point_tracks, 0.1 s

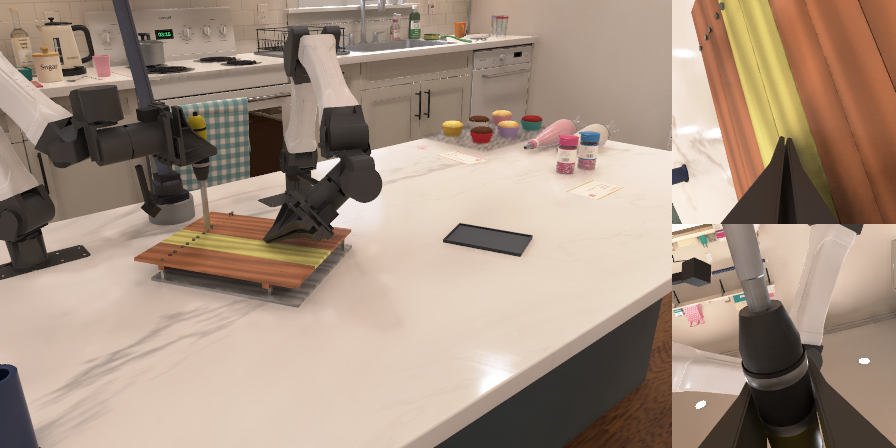R -236 -134 1041, 74 -29 61, -67 -27 69, 31. L -118 23 1017, -71 70 -5, 59 63 50, 2. Camera 1209, -3 -93 -37
0: (143.2, 164.3, 0.968)
1: (212.8, 151.9, 1.023)
2: (198.1, 146.9, 1.059)
10: (316.9, 188.9, 1.022)
11: (272.7, 239.8, 1.022)
12: (264.8, 232.2, 1.011)

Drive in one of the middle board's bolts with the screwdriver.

0: (142.0, 164.3, 0.968)
1: (210.2, 151.3, 1.027)
2: (198.5, 147.4, 1.055)
10: (316.8, 188.8, 1.022)
11: (272.7, 239.8, 1.022)
12: (264.8, 232.2, 1.011)
